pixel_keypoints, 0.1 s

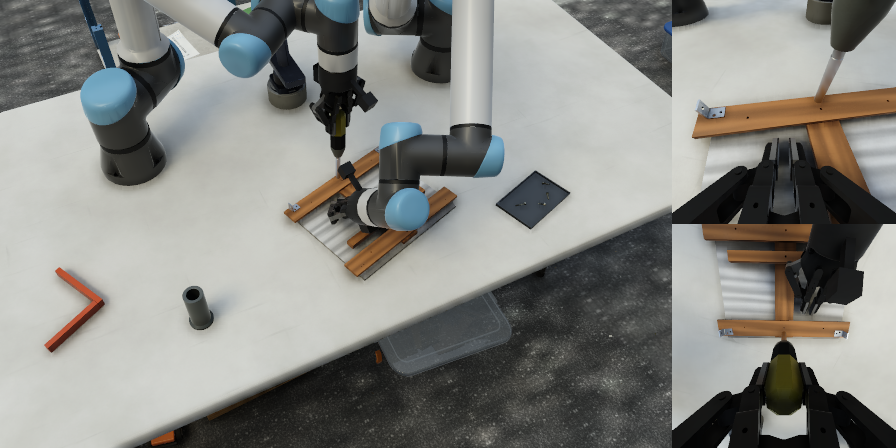R 4 -214 1291, 0 63 78, -72 55 -43, 32. L 11 -42 1363, -42 -6 90, 82 -46 35, 11. Camera 1073, -1 -62 -78

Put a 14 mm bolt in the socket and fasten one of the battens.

R501275501508339500494353503 L530473500509466500499473501
